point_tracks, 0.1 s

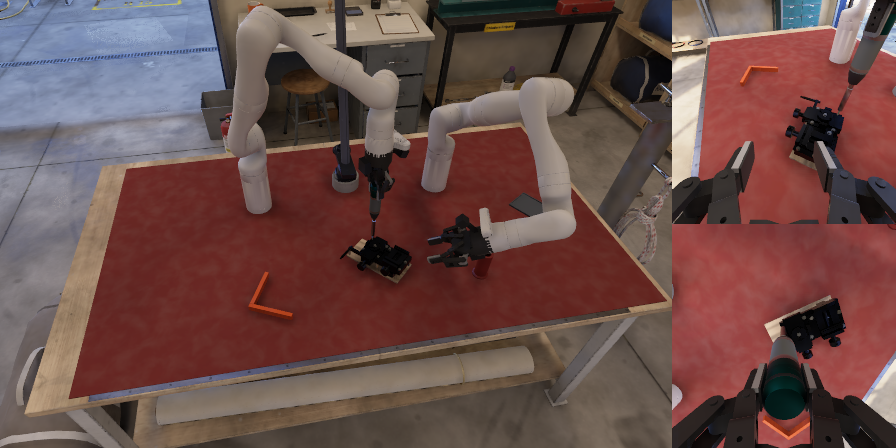R 116 -100 1269, 2 71 71, 50 61 -62, 33. L 271 70 1199, -87 22 44, 17 -70 69, 59. Camera 1093, 0 -70 -71
0: (377.4, 154.0, 1.184)
1: (370.3, 183.0, 1.286)
2: (380.5, 193.3, 1.253)
10: (479.2, 239.6, 1.146)
11: (434.7, 238.3, 1.226)
12: (434.3, 259.7, 1.172)

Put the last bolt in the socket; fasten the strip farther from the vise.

0: (377.3, 154.8, 1.185)
1: (373.4, 186.9, 1.276)
2: (377.3, 190.8, 1.264)
10: (479.2, 239.7, 1.146)
11: (434.8, 238.3, 1.226)
12: (434.2, 259.7, 1.172)
